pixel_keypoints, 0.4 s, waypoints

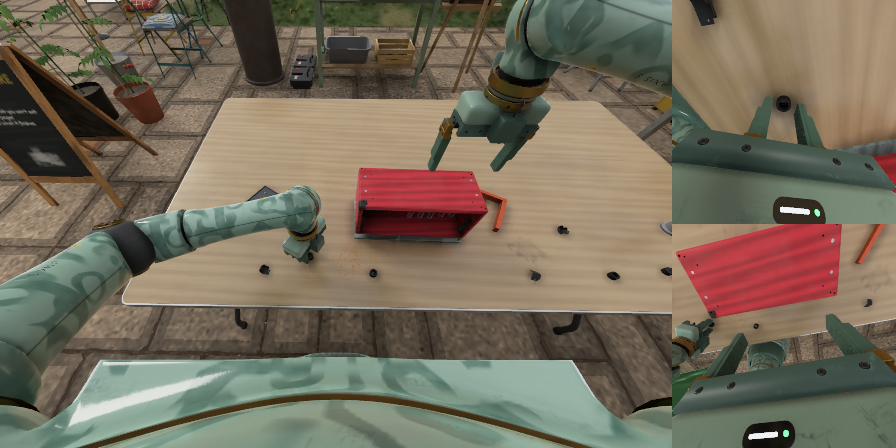R 242 -113 418, 0 54 84, 100 0 0, 110. L -73 81 614, 0 54 84, 52 -72 46, 32. Base. Head 0 57. Camera 583, 0 -54 -84

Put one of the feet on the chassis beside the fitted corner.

R668311500 L468512513478533510468555511
